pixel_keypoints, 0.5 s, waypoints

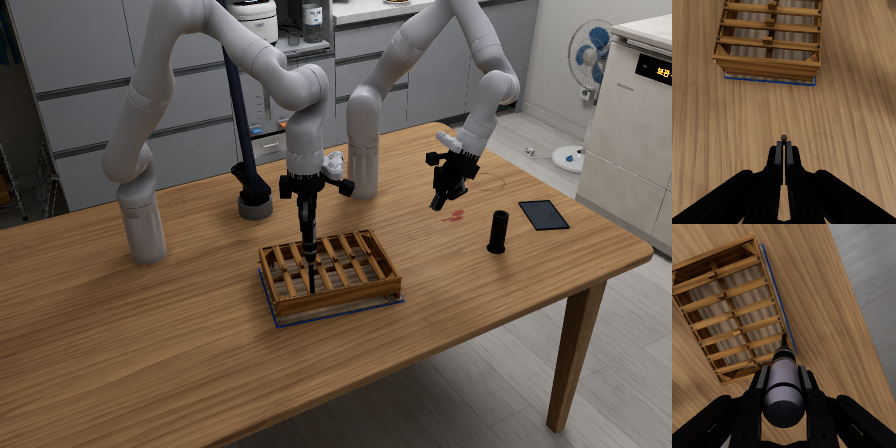R -57 9 1288, 2 84 55, -2 55 -84, 31. L 259 -58 1543, -40 84 35, -37 -50 78, 2. Camera 955, -1 -84 -55

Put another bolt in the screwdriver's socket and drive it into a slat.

R472414493475481491473497497 L624402500600462498602466502
